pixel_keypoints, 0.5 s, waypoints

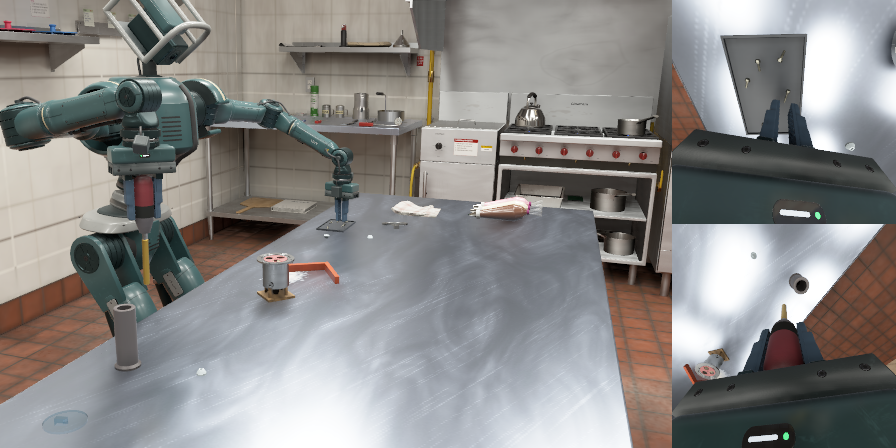R -351 -22 1220, -2 97 22, -87 9 -48, 35. L 19 -22 2287, -1 97 22, 85 13 -52, 14. Base. Camera 553, 1 -97 -24

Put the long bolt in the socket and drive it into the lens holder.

R376372624383458616373460629 L505438500509490500500488500
